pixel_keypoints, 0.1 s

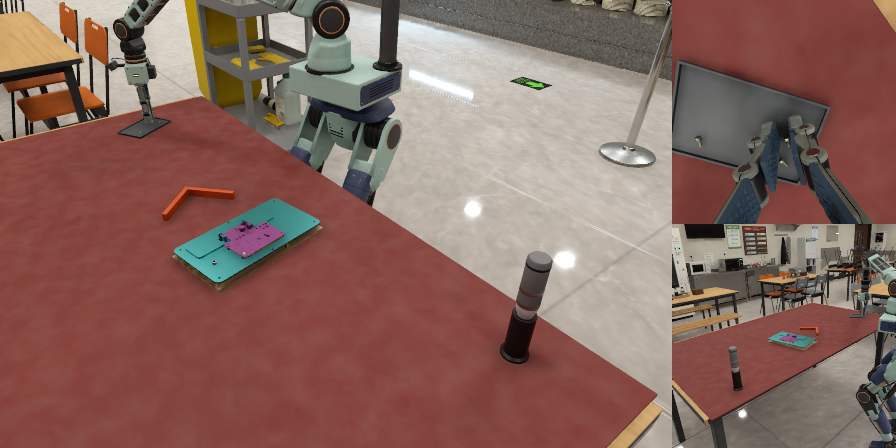R -620 -356 1691, 1 83 56, -15 -55 82, 13. Base. Camera 671, -1 -83 -56

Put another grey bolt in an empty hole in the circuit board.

R305285500312340503314337497
